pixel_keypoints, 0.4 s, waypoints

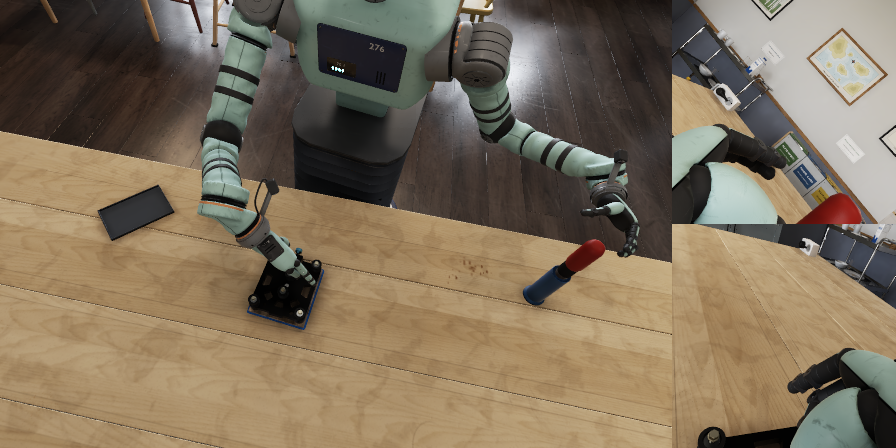R -73 78 770, 29 29 91, 56 72 -41, 61, tips 13 -11 103, 13 89 104, 5 37 62. L 517 13 741, -82 35 -46, -54 -74 40, 81, tips 13 9 104, 18 -86 105, 3 -87 105. Base. Camera 1554, 7 -54 -84

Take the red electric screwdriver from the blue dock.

R436536500t501501500i500499500m500500500 L783502474734508471773565474t500494501i500504500m500506500 B500500500
